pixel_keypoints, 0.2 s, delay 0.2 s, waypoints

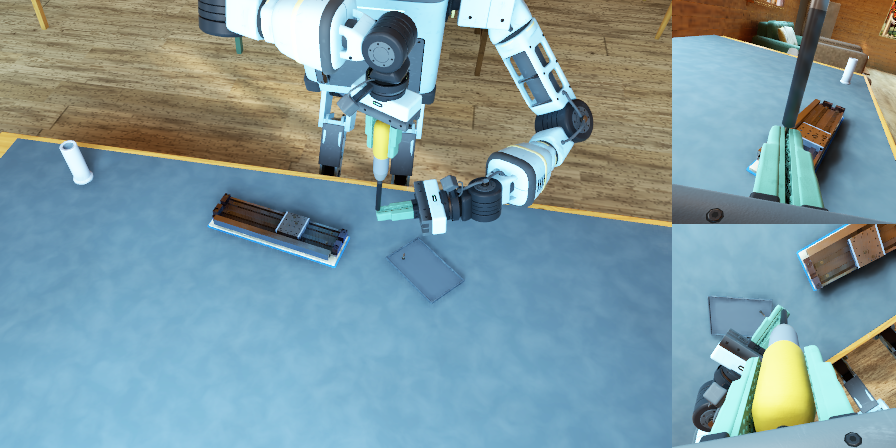R 83 -142 1025, 1 64 77, -80 -45 39, 34. L 95 -22 1168, -99 13 5, -7 -75 66, 2. Base. Camera 1013, -1 -65 -76

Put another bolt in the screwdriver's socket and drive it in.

R549298500551384506541377493 L603471501543475504546491498 B500499500
